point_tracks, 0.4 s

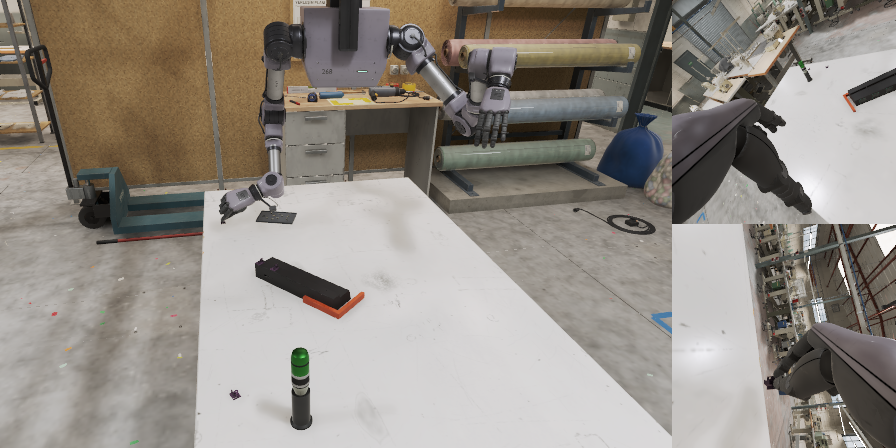R -416 -24 1737, -69 54 49, -53 9 -84, 0, tips 15 40 124, 21 51 126, 5 44 69, -12 41 61, -27 38 55. L 420 -247 1332, -1 89 45, 37 -41 83, 96, tips 15 12 123, 26 -105 124, 5 -106 125, -16 -106 122, -40 -102 103. Base. Camera 831, 2 -89 -45
0: (242.1, 198.5, 1.678)
1: (225.1, 216.4, 1.745)
2: (221.2, 216.8, 1.728)
3: (0.015, 0.040, 0.124)
4: (0.021, 0.051, 0.126)
5: (0.005, 0.044, 0.069)
6: (-0.012, 0.041, 0.061)
7: (-0.027, 0.038, 0.055)
10: (489.1, 93.4, 1.278)
11: (484.4, 131.1, 1.381)
12: (480.0, 141.7, 1.284)
13: (0.015, 0.012, 0.123)
14: (0.026, -0.105, 0.124)
15: (0.005, -0.106, 0.125)
16: (-0.016, -0.106, 0.122)
17: (-0.040, -0.102, 0.103)
base: (0.000, 0.000, 0.000)

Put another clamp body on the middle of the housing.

0: (238.7, 185.3, 1.633)
1: (224.5, 206.6, 1.703)
2: (220.6, 207.6, 1.686)
3: (0.016, 0.045, 0.123)
4: (0.021, 0.046, 0.124)
6: (-0.011, 0.041, 0.061)
7: (-0.027, 0.039, 0.055)
10: (489.0, 93.4, 1.278)
11: (484.3, 131.1, 1.381)
12: (479.9, 141.7, 1.284)
